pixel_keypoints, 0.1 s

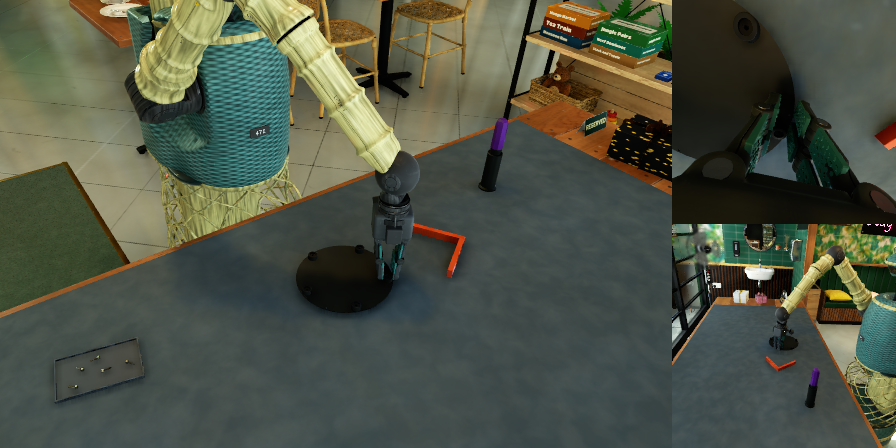R 112 91 1194, -3 82 57, 100 2 3, 20. Camera 830, 3 -79 -61

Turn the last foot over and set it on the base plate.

R555494500538562500562562501
